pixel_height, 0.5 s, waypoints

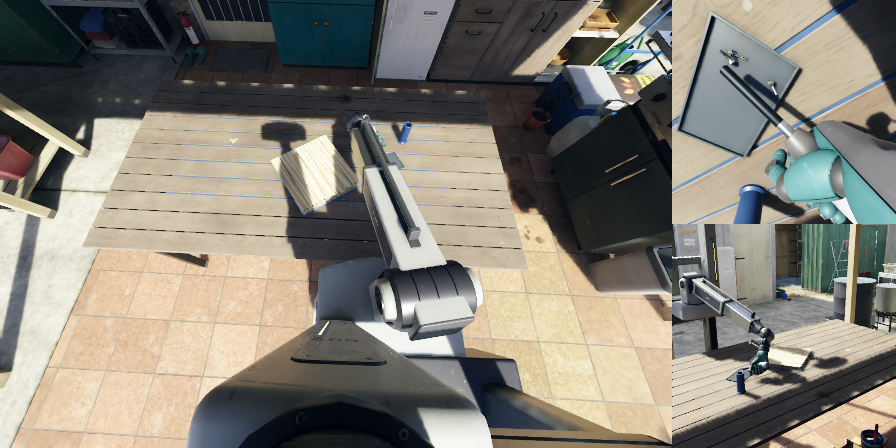R 233 833 740, 92 26 31, -30 95 11, 0, tips 35 65 101, 18 32 74, 5 29 74, -8 26 68, -20 27 68. Base. Camera 884, 0 93 36, 100 0 0

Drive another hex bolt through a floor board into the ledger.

R385141048500498503500t499502500i501500500m500500500r500502488l502501479 B500500500
